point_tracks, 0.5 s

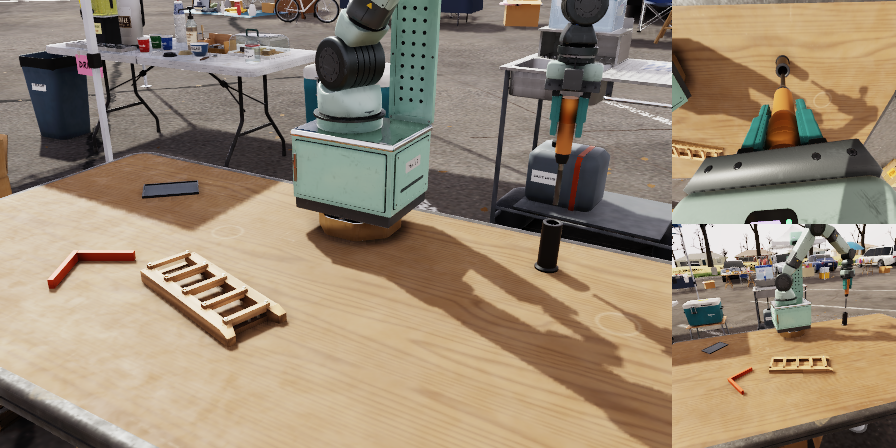R 434 -179 1203, -2 94 34, 93 14 -34, 34. Camera 616, 0 -92 -40
0: (574.7, 62.9, 1.162)
1: (550.3, 126.8, 1.212)
2: (580.4, 129.5, 1.194)

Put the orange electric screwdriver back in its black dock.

0: (572.1, 82.2, 1.175)
1: (557.3, 145.6, 1.219)
2: (568.3, 146.7, 1.212)
